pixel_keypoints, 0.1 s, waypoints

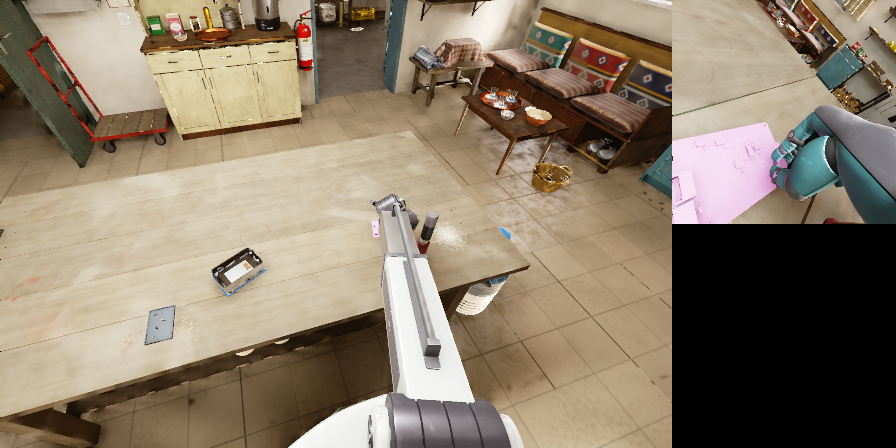R 255 22 1179, 1 68 73, 80 -45 41, 5, tips 15 36 122, 23 53 121, 6 59 123, -8 29 64, -17 31 56. Base. Camera 905, 0 -68 -73

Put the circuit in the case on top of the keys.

R568473499562507501565505497t501513495i499497499m500491496r500500500l500500501 B499499500
